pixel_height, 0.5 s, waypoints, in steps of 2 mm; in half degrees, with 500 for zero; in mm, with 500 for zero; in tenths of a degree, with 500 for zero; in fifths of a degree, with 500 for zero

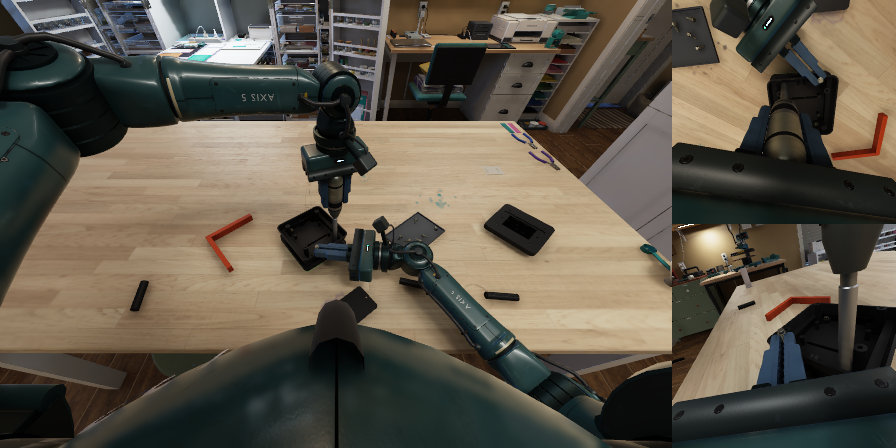R -35 445 318, -98 11 18, 18 0 98, 3. L -3 333 371, -1 100 0, -94 0 -34, 33. Base. Head 0 48. Camera 1272, 0 74 67, 100 0 0

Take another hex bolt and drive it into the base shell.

R320251410498500497502 L334200466500500499467 B500500500 E500500
